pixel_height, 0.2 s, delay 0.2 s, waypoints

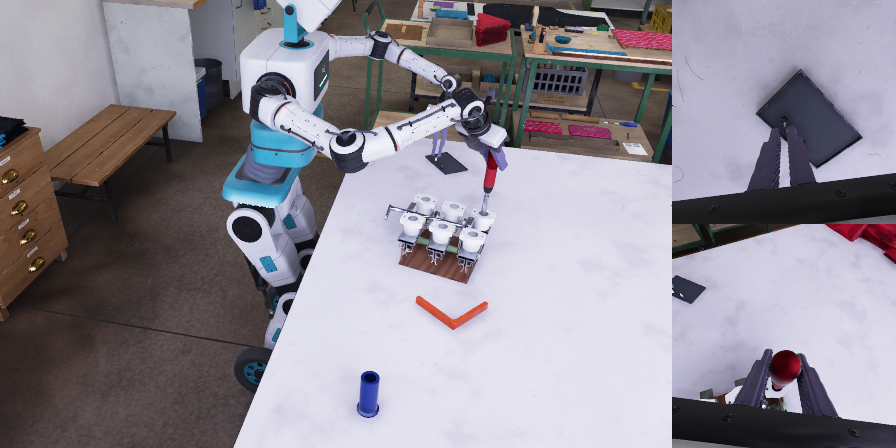R 450 750 1457, 48 79 39, 63 0 -78, 34. L 395 1001 2012, -10 99 -12, 97 7 -24, 11. Base. Camera 1041, 1 55 83, 100 -2 0

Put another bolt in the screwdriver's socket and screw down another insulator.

R495162289500500500466 L436151040499500501499 B500500500
